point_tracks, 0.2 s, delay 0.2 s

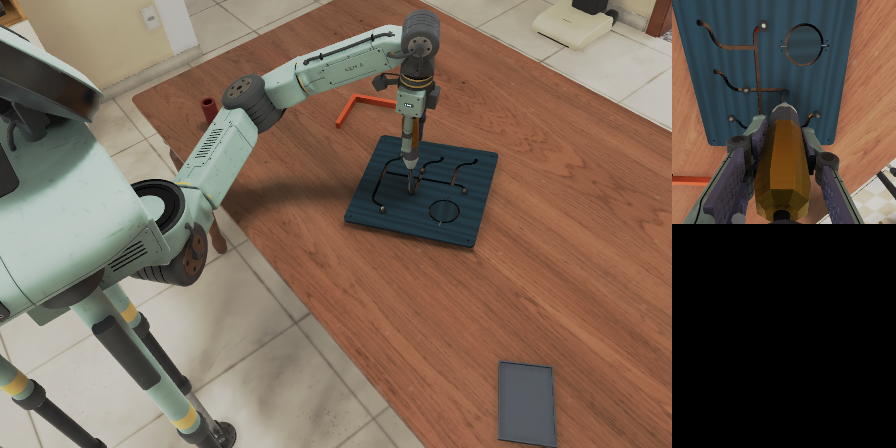R 156 -183 1216, 2 62 78, -35 74 -58, 33. Base. Camera 1014, -11 -64 -76
0: (413.8, 91.2, 1.122)
1: (412.2, 128.7, 1.231)
2: (405.3, 144.8, 1.201)
base: (0.000, 0.000, 0.000)

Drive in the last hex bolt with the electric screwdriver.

0: (413.8, 90.4, 1.124)
1: (408.2, 133.7, 1.222)
2: (408.5, 140.0, 1.209)
